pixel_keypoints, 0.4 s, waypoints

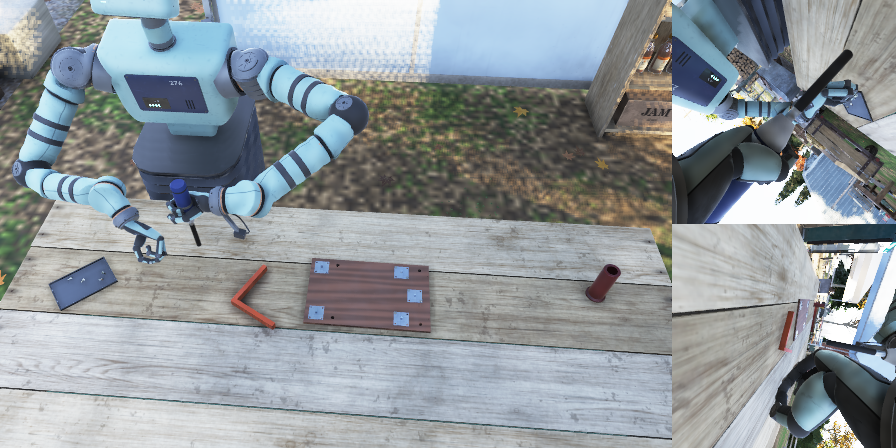R -459 102 1295, 2 100 1, 100 -2 1, 0, tips 15 34 90, 16 42 91, 6 37 56. L -379 -13 1151, -82 49 -29, 56 56 -61, 0, tips 30 -55 85, 17 -29 60, 5 -28 60. Base. Camera 1905, 0 -64 -77

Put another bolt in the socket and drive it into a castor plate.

R336486523327556502336555501t500502500i501498499m500500500 L377450500330493500327486500t497492495i501493483m499491487
